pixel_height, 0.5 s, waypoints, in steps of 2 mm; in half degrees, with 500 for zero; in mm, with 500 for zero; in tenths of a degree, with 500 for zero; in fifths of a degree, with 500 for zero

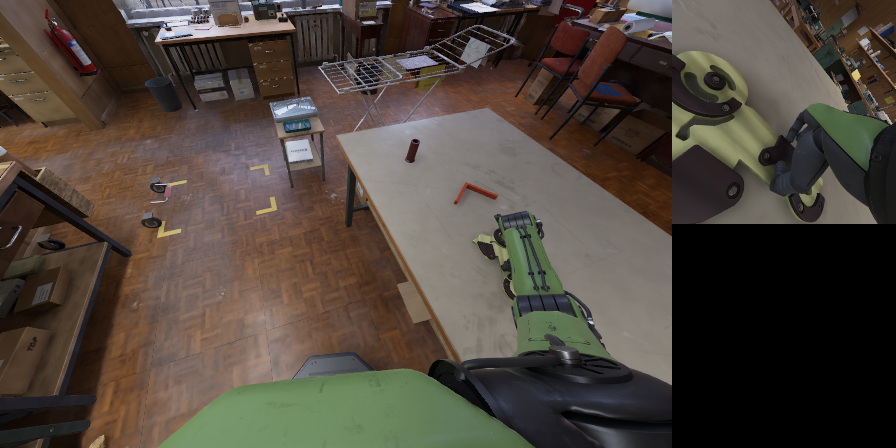R 586 681 299, -4 96 -27, 99 0 -15, 20, tips 17 23 107, 17 71 107, 6 45 63, -10 43 56. Base. Head -5 54. Camera 1448, 0 81 59, 100 0 0

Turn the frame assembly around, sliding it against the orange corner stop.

R515267383502476500486t500515494i502486494m500500501r500500500 B500500501 E498497
